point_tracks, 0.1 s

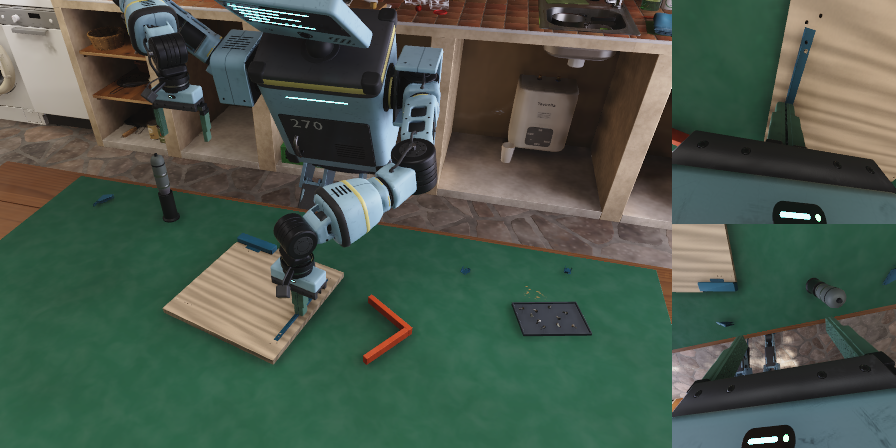R -377 -228 1320, 1 80 60, -96 -16 23, 110. L -78 188 1173, 1 79 61, -87 -29 40, 1. Base. Camera 889, -1 -80 -60
0: (175.1, 86.4, 1.247)
1: (208.0, 135.1, 1.305)
2: (161.5, 129.1, 1.334)
10: (296.9, 267.7, 1.100)
11: (295.9, 305.9, 1.177)
12: (303.7, 309.2, 1.169)
base: (0.000, 0.000, 0.000)

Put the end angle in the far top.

10: (297.0, 267.6, 1.100)
11: (295.3, 305.6, 1.178)
12: (304.4, 309.4, 1.168)
